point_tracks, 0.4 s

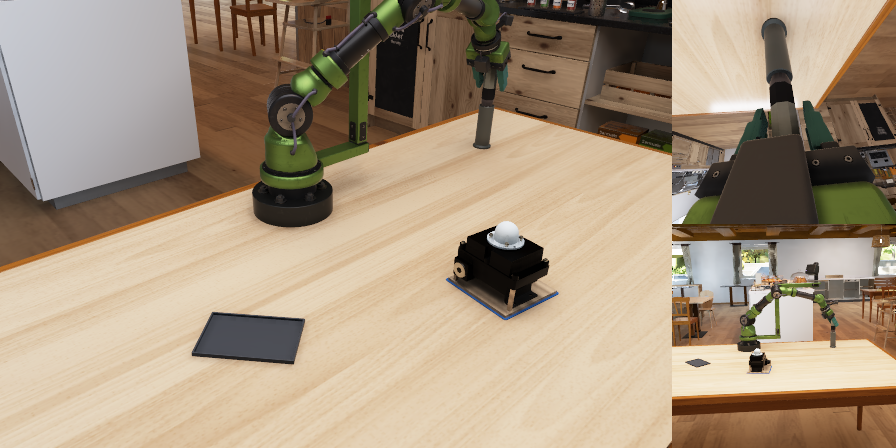R 403 -366 1469, 31 53 79, -82 -28 50, 52. Camera 553, 0 -88 -48
0: (486.0, 45.5, 1.375)
1: (503.9, 83.8, 1.451)
2: (477.4, 79.6, 1.488)

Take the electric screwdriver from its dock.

0: (486.1, 45.6, 1.375)
1: (496.6, 82.8, 1.461)
2: (484.7, 80.9, 1.477)
